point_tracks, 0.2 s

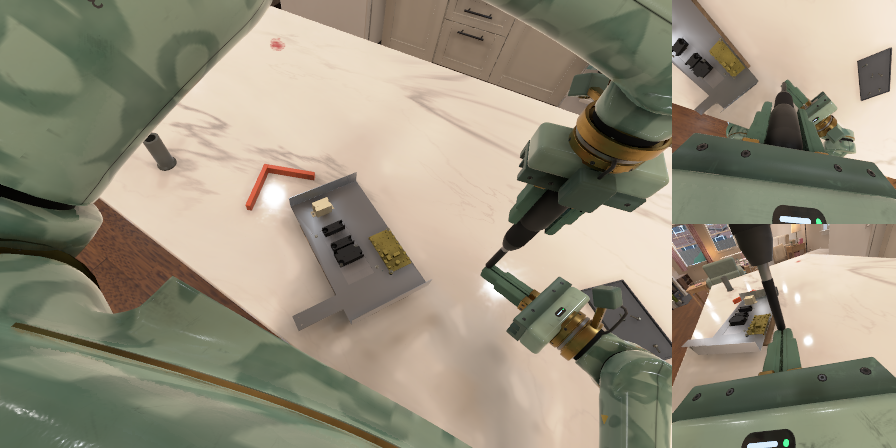R 263 84 525, -57 -55 61, 81 -50 30, 1. L 256 -7 398, 0 54 84, 92 33 -21, 34. Base. Head 28 58. Camera 600, 0 -53 -85
0: (562.3, 325.5, 0.451)
1: (486.0, 275.7, 0.521)
2: (494.3, 268.8, 0.528)
10: (601.8, 147.9, 0.297)
11: (556.7, 224.2, 0.393)
12: (512.3, 210.7, 0.404)
base: (0.000, 0.000, 0.000)
head: (0.490, 1.011)

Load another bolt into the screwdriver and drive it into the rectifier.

0: (562.1, 325.4, 0.451)
1: (486.1, 275.5, 0.522)
2: (493.8, 269.1, 0.528)
10: (601.2, 147.2, 0.297)
11: (552.3, 221.3, 0.394)
12: (515.6, 212.5, 0.402)
head: (0.489, 1.011)
